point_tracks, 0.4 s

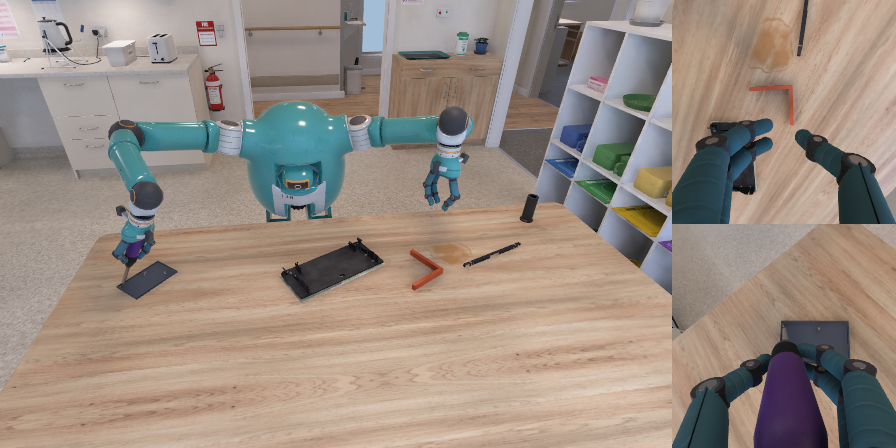R -573 89 1113, -46 68 57, 45 -38 81, 24, tips 0 -20 144, 12 22 145, -12 20 146. L 292 -61 1120, 0 84 55, 53 47 -71, 24, tips 0 21 145, 12 -20 147, -12 -20 147. Base. Camera 1586, 0 -84 -55
0: (137.8, 226.0, 1.044)
1: (123.2, 258.4, 1.095)
2: (136.9, 251.4, 1.131)
3: (0.000, -0.020, 0.144)
4: (0.012, 0.022, 0.145)
5: (-0.012, 0.020, 0.146)
10: (445.3, 162.1, 1.054)
11: (444.5, 204.7, 1.104)
12: (433.4, 198.1, 1.135)
13: (0.000, 0.021, 0.145)
14: (0.012, -0.020, 0.147)
15: (-0.012, -0.020, 0.147)
base: (0.000, 0.000, 0.000)

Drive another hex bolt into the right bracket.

0: (169.7, 246.9, 1.062)
1: (145.5, 269.1, 1.113)
2: (150.3, 261.6, 1.135)
3: (0.000, 0.006, 0.132)
4: (0.012, -0.003, 0.135)
5: (-0.012, 0.000, 0.139)
10: (445.4, 162.3, 1.054)
11: (444.6, 204.9, 1.104)
12: (433.5, 198.2, 1.136)
13: (0.000, 0.022, 0.145)
14: (0.012, -0.020, 0.146)
15: (-0.012, -0.021, 0.147)
